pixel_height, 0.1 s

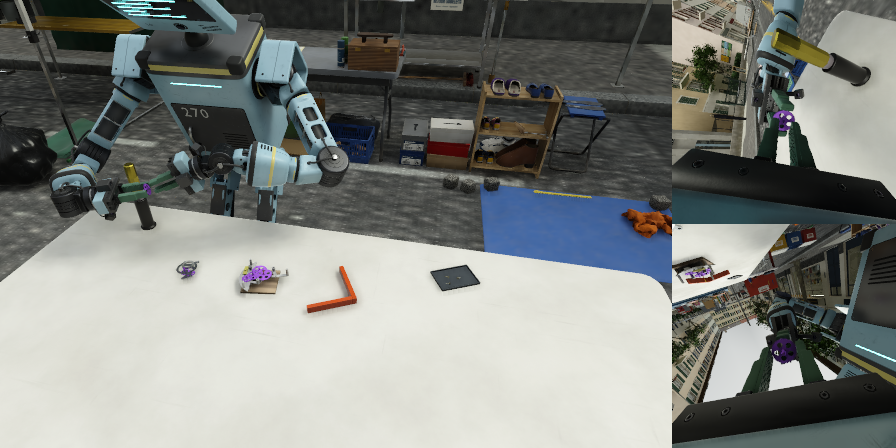R -551 618 1022, 98 -9 16, -17 -7 98, 33. L -514 608 1028, -93 34 -11, 33 94 12, 15. Base. Camera 818, 0 59 81, 100 1 0

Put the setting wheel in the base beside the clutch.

R143189200500500500467 L152186207 B500500500
